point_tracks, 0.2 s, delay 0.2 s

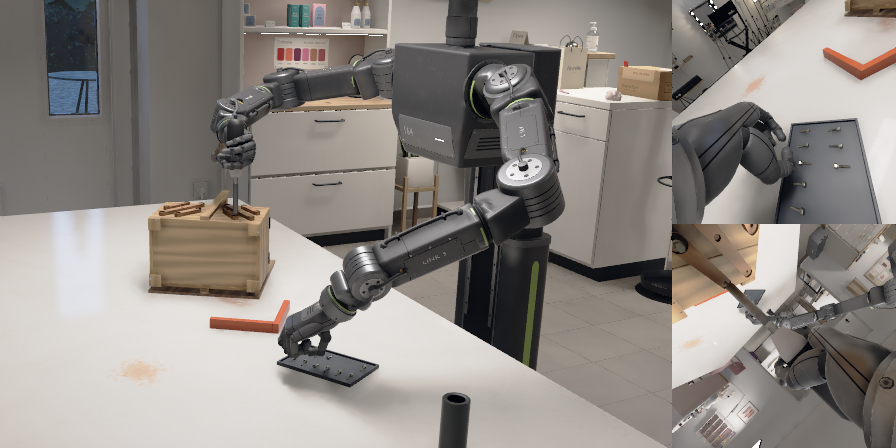R -222 -123 1719, -41 36 -84, 89 34 -29, 0, tips 14 41 101, 18 46 104, 4 29 98, -11 39 103, -23 39 91. L -55 225 1465, -4 88 47, 100 4 2, 3, tips 15 -28 90, 15 -51 91, 6 -37 62, -9 -34 55, -18 -33 50. Base. Camera 622, 4 -97 -26
0: (252.5, 143.9, 1.819)
1: (218.6, 159.5, 1.722)
2: (227.2, 162.7, 1.716)
3: (0.014, 0.041, 0.101)
4: (0.018, 0.046, 0.104)
5: (0.004, 0.029, 0.098)
6: (-0.011, 0.039, 0.103)
7: (-0.023, 0.039, 0.091)
10: (304.3, 296.1, 1.409)
11: (309.5, 356.2, 1.465)
12: (295.7, 355.8, 1.465)
13: (0.015, -0.028, 0.090)
14: (0.015, -0.051, 0.091)
15: (0.006, -0.037, 0.062)
16: (-0.009, -0.034, 0.055)
17: (-0.018, -0.033, 0.050)
base: (0.000, 0.000, 0.000)

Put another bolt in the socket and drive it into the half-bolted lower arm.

0: (252.8, 144.6, 1.820)
1: (218.9, 160.4, 1.722)
2: (227.5, 163.6, 1.716)
3: (0.019, 0.057, 0.093)
4: (0.017, 0.029, 0.095)
5: (0.004, 0.028, 0.098)
7: (-0.022, 0.037, 0.090)
10: (304.3, 296.2, 1.409)
11: (309.6, 356.3, 1.465)
12: (295.5, 355.8, 1.465)
17: (-0.018, -0.033, 0.049)
